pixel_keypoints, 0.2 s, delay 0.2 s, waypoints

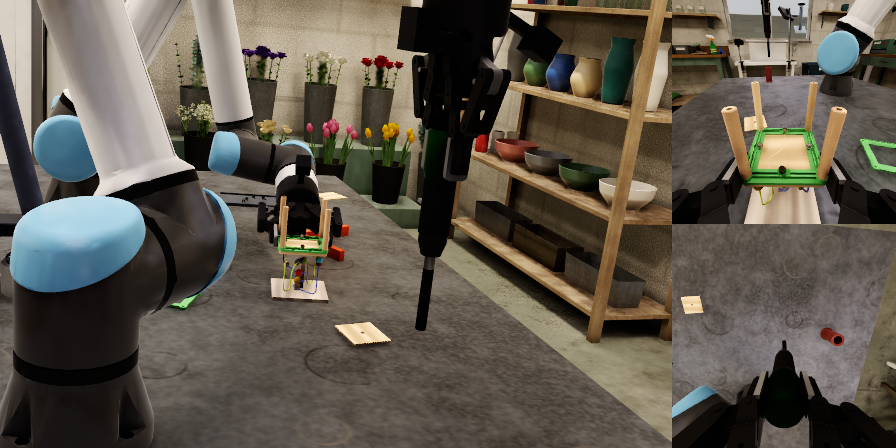R 99 -68 717, -10 96 25, 36 27 -89, 34. L -55 23 1269, 8 51 -86, -99 -6 -13, 74. Camera 439, 10 -96 -26

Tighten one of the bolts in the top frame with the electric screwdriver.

R588157622558334606587345631 L462465501438516501490522500
